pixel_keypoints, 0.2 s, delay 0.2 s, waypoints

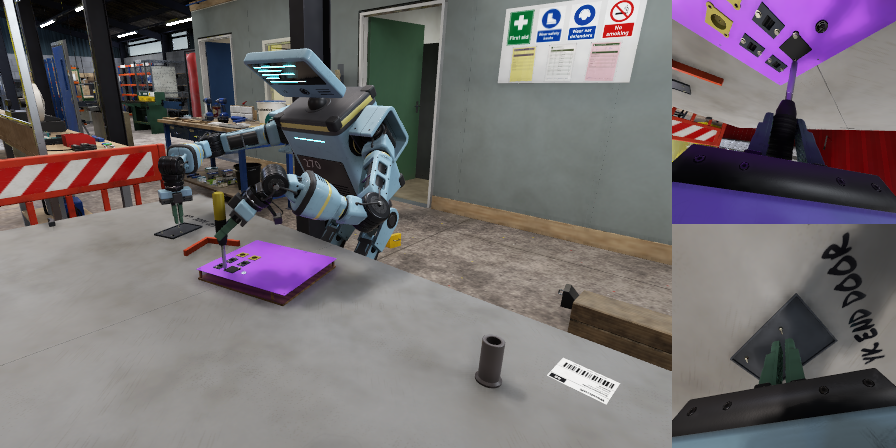R -598 -15 1549, 0 95 32, 84 -18 51, 6. L -310 24 1105, -72 66 21, 3 32 -95, 30. Base. Camera 523, 0 -95 -32

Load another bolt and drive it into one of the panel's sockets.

R339447500338494498348492502 L414468501384514513386511488 B500500500
